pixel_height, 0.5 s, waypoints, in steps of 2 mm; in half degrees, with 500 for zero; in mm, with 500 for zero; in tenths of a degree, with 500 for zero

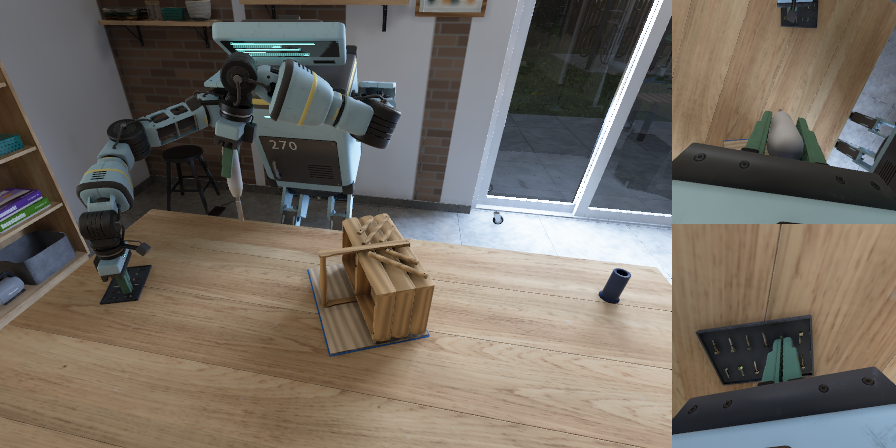R -580 691 747, 0 100 0, 25 0 -97, 2. L -242 339 759, -26 97 1, 4 0 100, 34. Base. Camera 1468, 0 54 84, 100 0 0

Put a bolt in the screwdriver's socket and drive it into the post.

R124283396500500500503 L229166565500500500490 B500500500
